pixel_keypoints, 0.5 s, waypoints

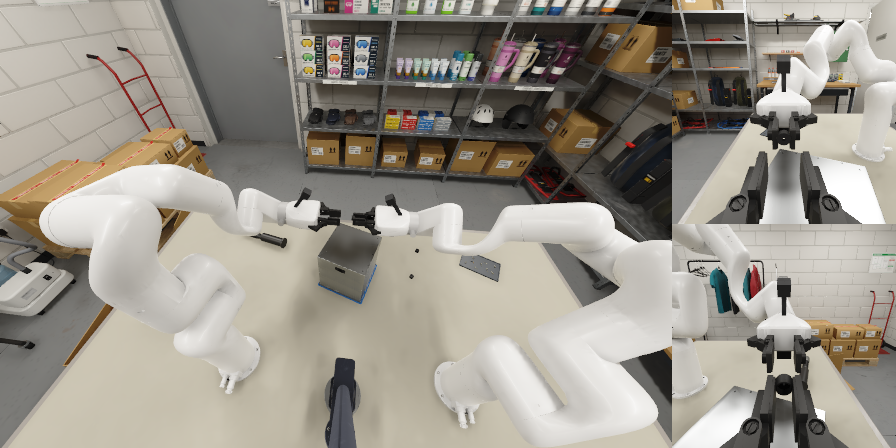R 81 -15 738, -99 -8 8, 11 -72 68, 15. L -10 -23 745, 99 9 -7, -11 72 -68, 30. Camera 1568, 0 -68 -73

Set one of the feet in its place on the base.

R567469417530490482529481473 L412446461446464481450454491
